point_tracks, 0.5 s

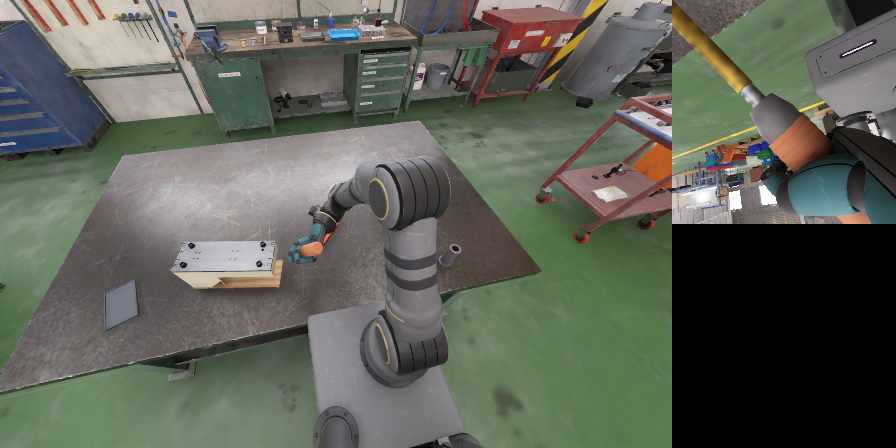R -123 80 543, -87 26 -42, 28 96 2, 0, tips 30 55 86, 17 30 60, 5 29 59. Base. Camera 1550, 0 -59 -81
0: (328.1, 241.5, 0.593)
1: (283.2, 252.2, 0.543)
2: (285.5, 260.1, 0.543)
3: (0.030, 0.055, 0.086)
4: (0.017, 0.030, 0.060)
5: (0.005, 0.029, 0.059)
base: (0.000, 0.000, 0.000)

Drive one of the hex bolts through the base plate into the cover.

0: (318.0, 233.1, 0.568)
1: (269.9, 238.2, 0.559)
2: (270.9, 246.0, 0.554)
3: (0.028, 0.058, 0.083)
4: (0.018, 0.038, 0.046)
5: (0.005, 0.039, 0.047)
